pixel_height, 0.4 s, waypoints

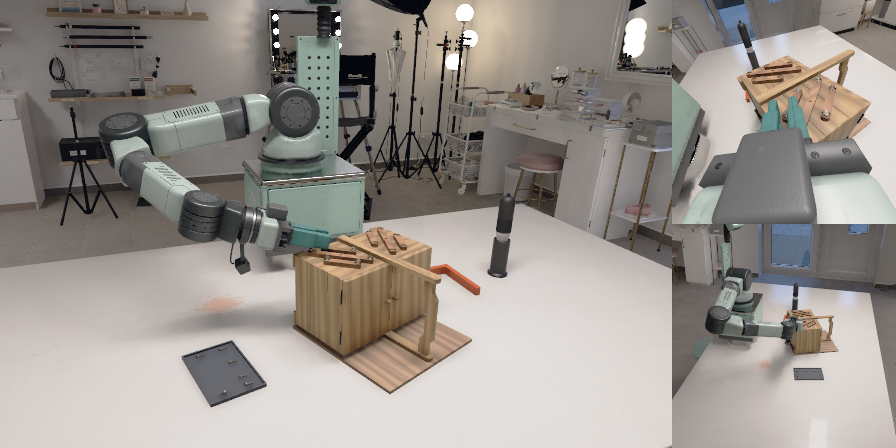R -20 363 880, 94 26 20, 22 -4 -98, 15. Camera 549, 1 35 94, 100 -2 0

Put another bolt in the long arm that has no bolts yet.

R321235191500500500506
